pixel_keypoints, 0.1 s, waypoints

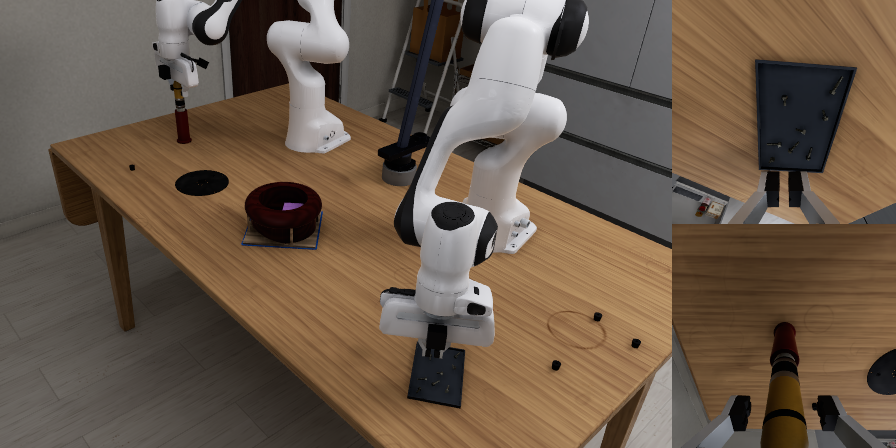R -492 -421 1935, -4 85 53, 66 42 -62, 56. L 177 230 1129, -4 88 48, 99 11 -12, 7. Camera 859, 3 -85 -53

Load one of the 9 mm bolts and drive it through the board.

R339241500340295494346300506 L603606499604688500586684500
